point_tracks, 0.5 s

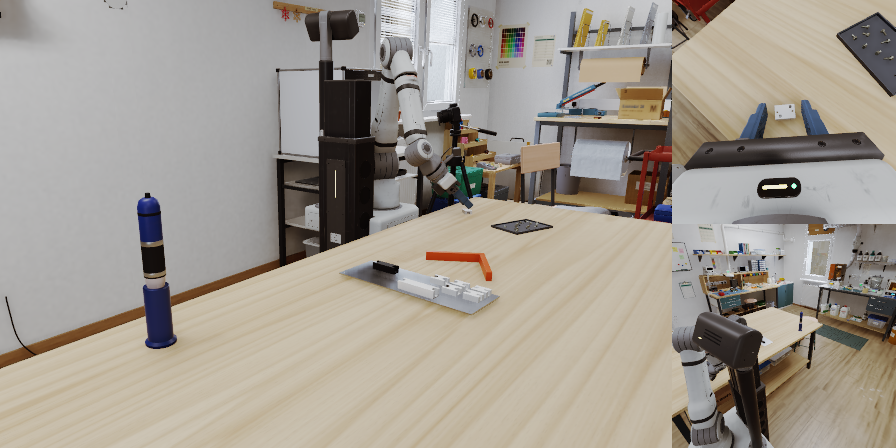R 412 -69 1649, 70 67 23, 7 25 -97, 48. Base. Camera 1147, 0 -97 -25
0: (439.8, 175.1, 1.621)
1: (461.3, 199.1, 1.681)
2: (468.0, 203.7, 1.616)
base: (0.000, 0.000, 0.000)

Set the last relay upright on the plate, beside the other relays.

0: (439.8, 177.9, 1.621)
1: (461.3, 201.7, 1.682)
2: (468.1, 206.4, 1.616)
